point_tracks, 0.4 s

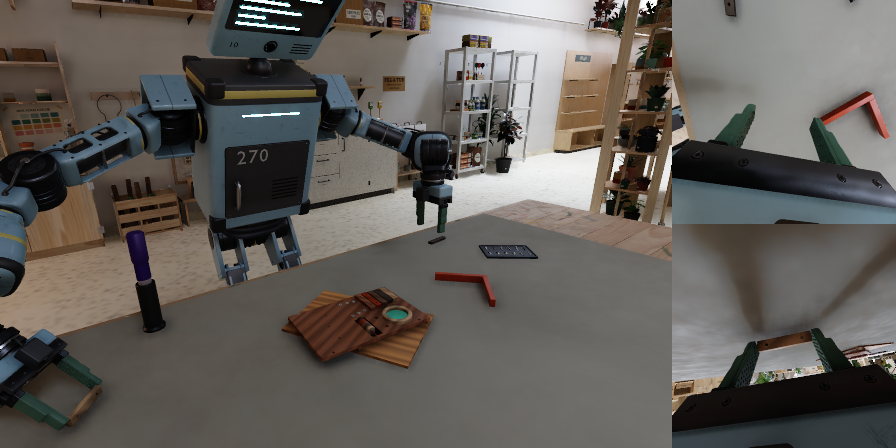R -421 286 610, 73 65 20, 3 -31 95, 71. L 273 1 1087, 4 95 32, 49 26 -83, 74. Base. Camera 472, -3 -95 -31
0: (8.6, 356.0, 0.586)
1: (54.6, 422.4, 0.566)
2: (93.2, 379.4, 0.653)
10: (431.4, 182.6, 1.049)
11: (441.2, 227.9, 1.047)
12: (418.5, 219.3, 1.126)
base: (0.000, 0.000, 0.000)

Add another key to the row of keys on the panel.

0: (-0.5, 332.5, 0.573)
1: (49.0, 396.8, 0.558)
2: (84.7, 361.0, 0.634)
10: (431.3, 182.6, 1.049)
11: (441.2, 227.8, 1.047)
12: (418.5, 219.3, 1.126)
